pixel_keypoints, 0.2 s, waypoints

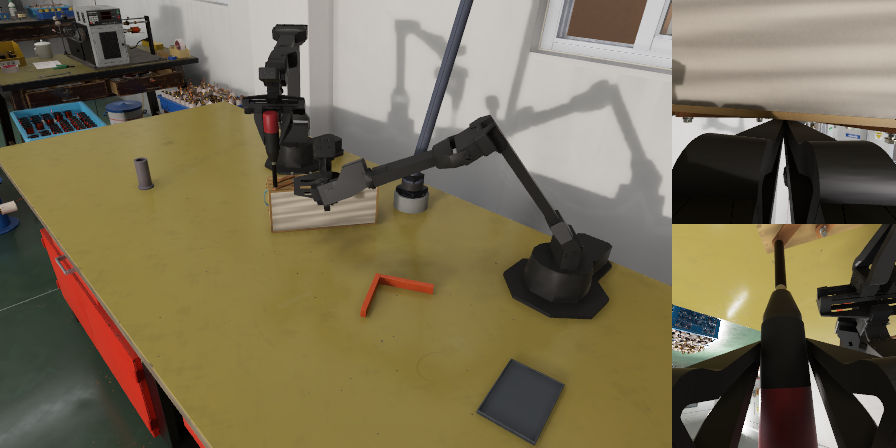R -153 -201 1151, -2 96 -29, 100 2 -2, 36. L -32 -109 1239, -7 -21 98, -100 3 -6, 0. Camera 664, 1 -86 -50

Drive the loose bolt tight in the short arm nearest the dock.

R439307500426372499445372500 L489444500
